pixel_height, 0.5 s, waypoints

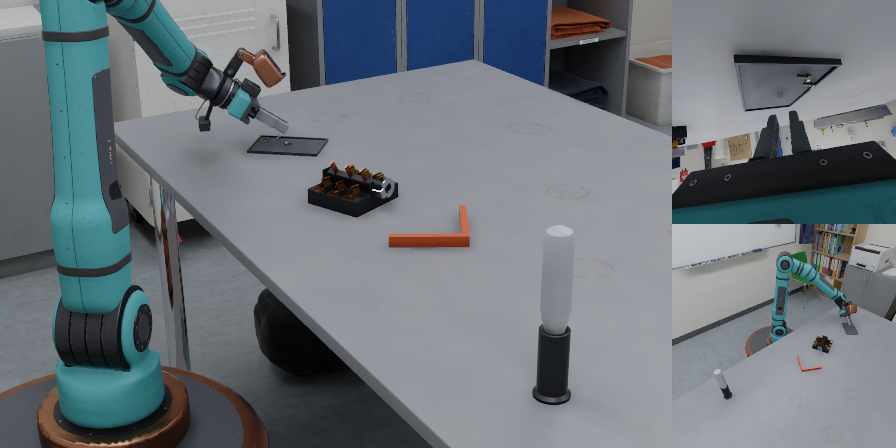R -136 716 2179, 80 58 15, -19 0 98, 16. Base. Camera 764, -1 40 92, 100 3 0

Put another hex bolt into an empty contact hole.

R281136020500500500500 B500500500
